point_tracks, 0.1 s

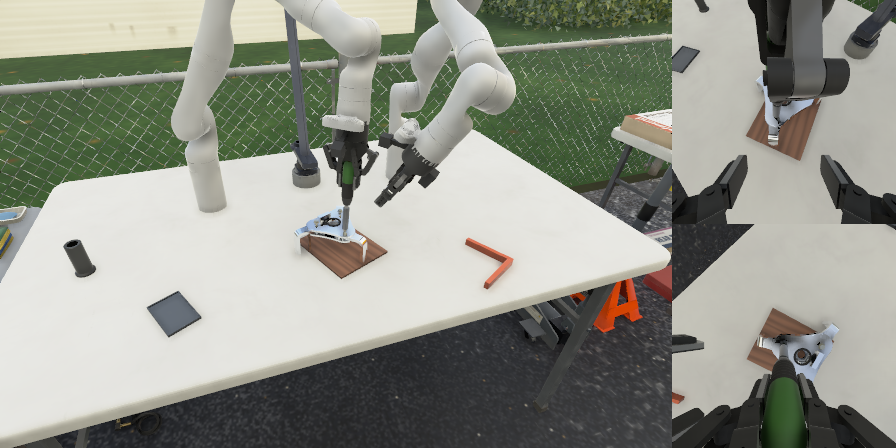R 30 -110 939, -5 86 51, -92 -24 30, 30. L 122 -75 912, -48 54 69, 46 -51 73, 76. Camera 679, 0 -82 -58
0: (351.1, 128.6, 0.878)
1: (357.3, 179.5, 0.931)
2: (338.0, 175.3, 0.946)
10: (419.1, 157.5, 0.830)
11: (393.9, 182.3, 0.947)
12: (379.2, 200.8, 0.878)

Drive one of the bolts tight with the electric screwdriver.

0: (350.4, 128.4, 0.876)
1: (353.4, 178.5, 0.933)
2: (340.6, 175.8, 0.943)
